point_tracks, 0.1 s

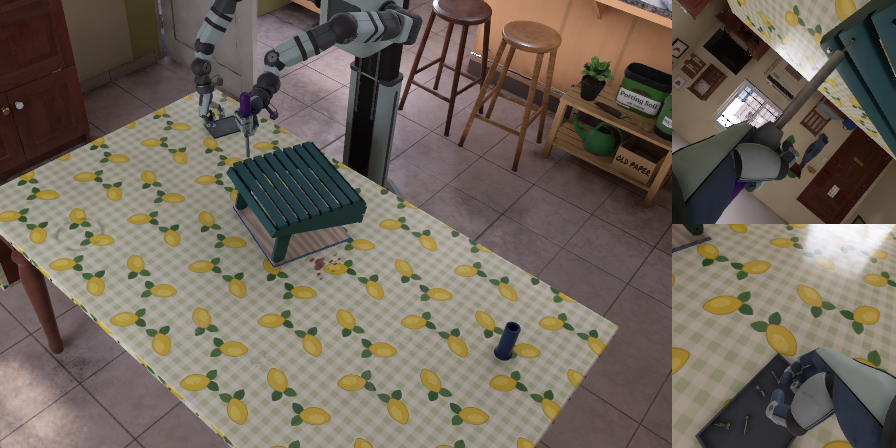R -415 -367 2403, 60 55 58, -63 77 -9, 3, tips 14 28 91, 15 51 92, 6 36 62, -8 34 55. L -240 -258 1899, 31 75 -58, 95 -24 19, 0, tips 29 -52 87, 16 -30 59, 4 -29 59, -8 -26 55. Base. Camera 1449, 7 -72 -69
0: (195.0, 98.7, 2.333)
1: (221.2, 118.4, 2.404)
2: (217.1, 123.2, 2.402)
3: (0.014, 0.028, 0.091)
4: (0.015, 0.051, 0.092)
5: (0.006, 0.036, 0.062)
6: (-0.008, 0.034, 0.055)
10: (240.6, 104.4, 1.969)
11: (253.6, 131.1, 1.900)
12: (246.7, 132.6, 1.897)
13: (0.029, -0.052, 0.087)
14: (0.016, -0.030, 0.059)
15: (0.004, -0.029, 0.059)
16: (-0.008, -0.026, 0.055)
base: (0.000, 0.000, 0.000)

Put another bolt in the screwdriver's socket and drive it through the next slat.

0: (195.0, 98.7, 2.334)
1: (221.2, 118.4, 2.404)
2: (217.1, 123.2, 2.402)
10: (241.0, 104.4, 1.969)
11: (254.0, 131.2, 1.901)
12: (247.1, 132.8, 1.897)
13: (0.029, -0.054, 0.086)
14: (0.018, -0.039, 0.048)
15: (0.004, -0.038, 0.049)
16: (-0.008, -0.035, 0.044)
